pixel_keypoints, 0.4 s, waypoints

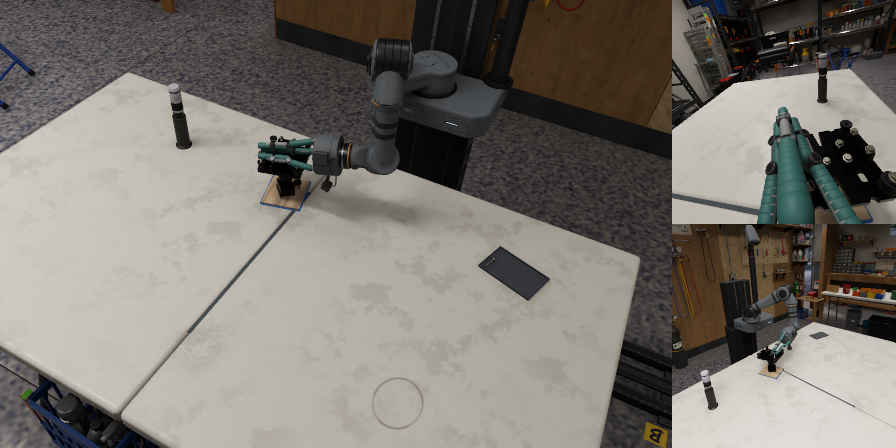R -181 -185 1471, -98 -9 20, 14 -96 24, 14. Base. Camera 1098, 4 -71 -71

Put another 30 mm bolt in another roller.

R473395501428396502429385500 B500501500
